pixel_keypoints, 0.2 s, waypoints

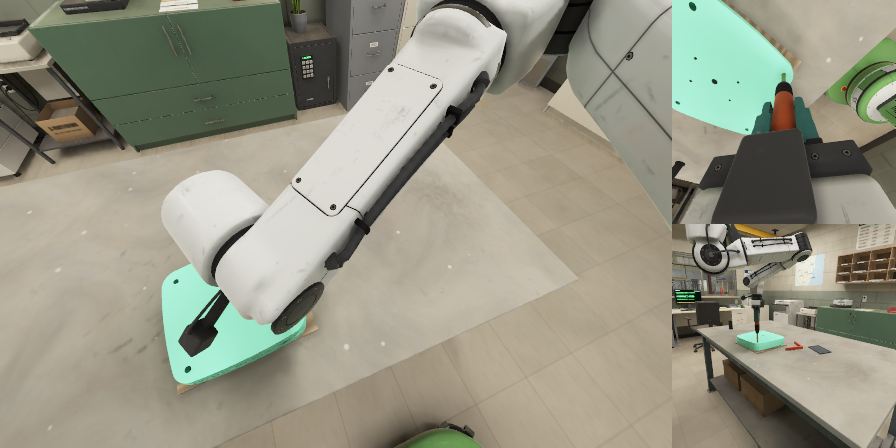R -96 127 383, 0 56 83, 94 29 -19, 30. Base. Head -20 56. Camera 1369, 0 -56 -83

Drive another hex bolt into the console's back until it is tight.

R424568500437607493449614508
